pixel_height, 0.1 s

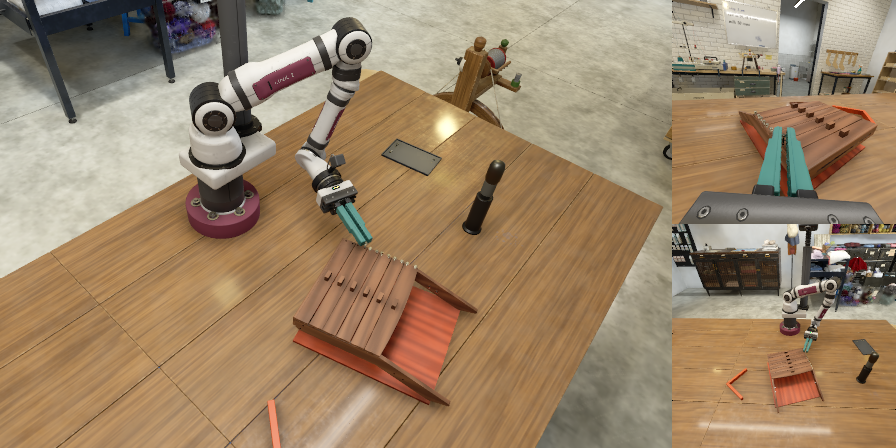R 120 730 665, 50 17 -85, -86 2 -50, 6. Camera 829, 6 72 69, 100 -8 0

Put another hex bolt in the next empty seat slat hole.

R363238096500500500494
